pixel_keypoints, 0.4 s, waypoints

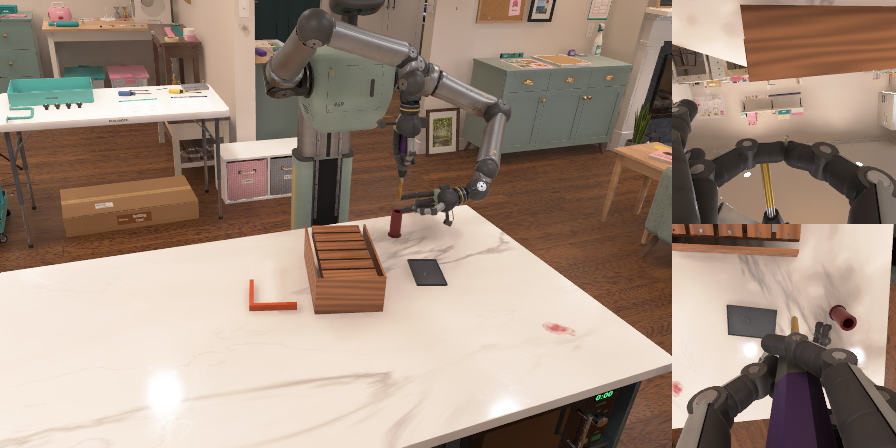R 210 -193 1769, -3 91 42, -27 -42 87, 23, tips 0 -10 144, 23 -8 141, 0 31 146, -23 -9 141. L 249 -43 1850, -92 30 -27, 35 30 -89, 0, tips 0 9 128, 23 -78 145, 0 -5 130, -23 -78 145. Base. Camera 1729, 5 -89 -46

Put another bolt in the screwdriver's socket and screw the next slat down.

R571346499569406503566402496t500525485i500500500m500464486r500499500 L595472513564482507561477506t500497499i500499500m500506497r500500500 B500500500
